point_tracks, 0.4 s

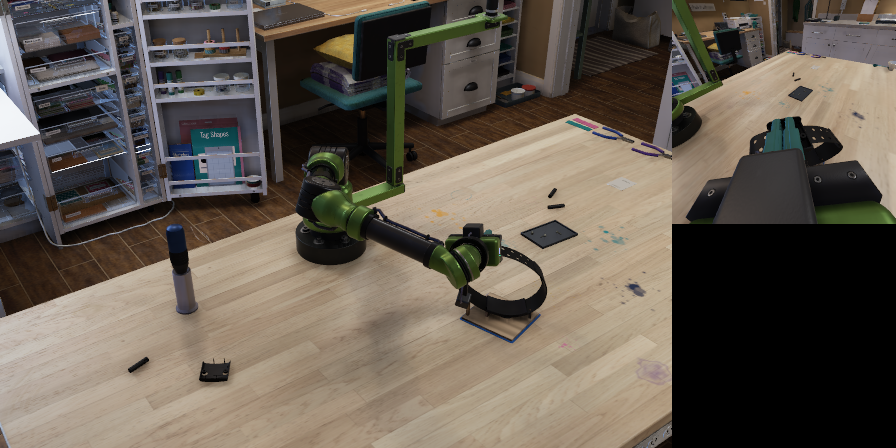R 286 27 1478, 36 -21 91, 93 0 -37, 6. Camera 1757, -3 -86 -52
0: (470.3, 252.0, 1.369)
1: (476.3, 236.8, 1.483)
2: (489.6, 237.0, 1.473)

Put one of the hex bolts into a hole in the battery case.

0: (469.9, 254.9, 1.369)
1: (477.6, 237.3, 1.481)
2: (487.9, 237.5, 1.473)
